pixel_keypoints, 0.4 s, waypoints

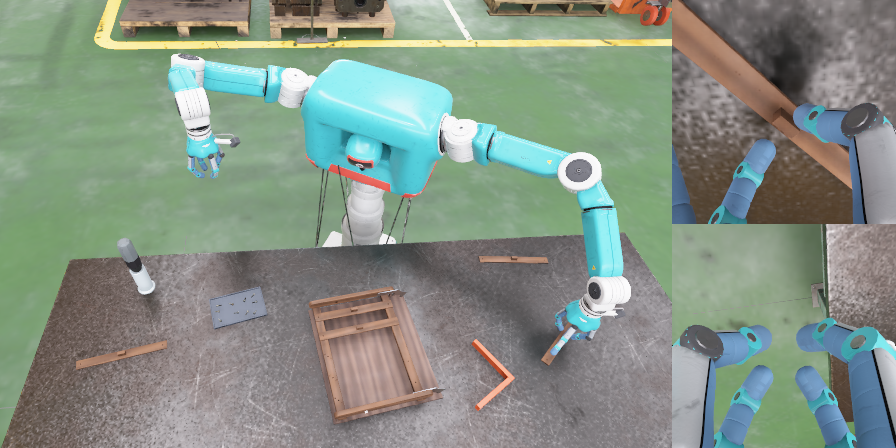R -352 -147 1206, -4 65 76, -74 49 -46, 26, tips 0 -20 123, 20 0 123, 0 20 123, -20 0 123. L 638 296 1203, -5 65 76, 71 56 -43, 21, tips 0 17 123, 96 0 109, 0 -17 124, -91 0 113. Base. Camera 1105, 4 -65 -76

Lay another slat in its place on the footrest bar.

R364367500381413502364426498i500500500m500500500r500500500 L748630506733668507722656504t500500501i500500500m500500500r496500496 B500500500
